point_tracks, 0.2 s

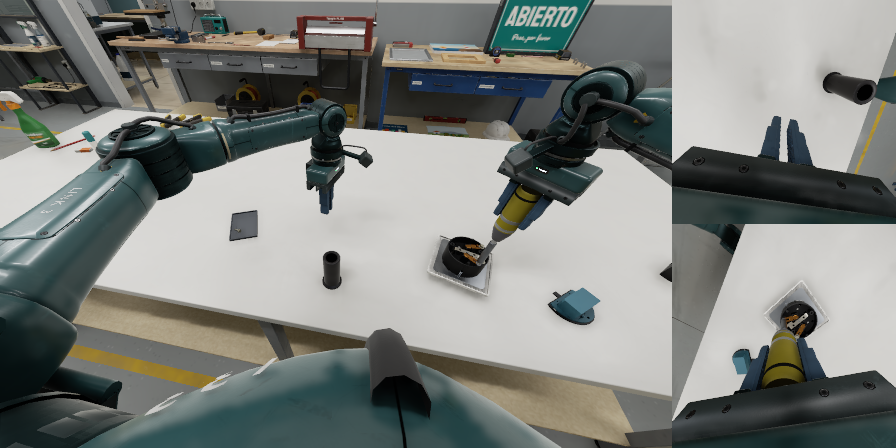R 328 -16 445, 0 70 71, -57 -59 58, 37. L -23 -42 597, -3 78 62, -37 57 -73, 11. Base. Camera 521, 0 -70 -71
0: (554.0, 156.1, 0.359)
1: (528.0, 223.3, 0.429)
2: (497.5, 206.0, 0.461)
10: (325.8, 160.3, 0.522)
11: (323.0, 209.1, 0.585)
12: (328.0, 202.8, 0.608)
base: (0.000, 0.000, 0.000)

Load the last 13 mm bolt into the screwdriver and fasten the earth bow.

0: (554.5, 155.1, 0.359)
1: (518.0, 216.8, 0.438)
2: (507.3, 210.7, 0.450)
10: (325.8, 160.3, 0.522)
11: (323.1, 209.1, 0.585)
12: (328.0, 202.8, 0.608)
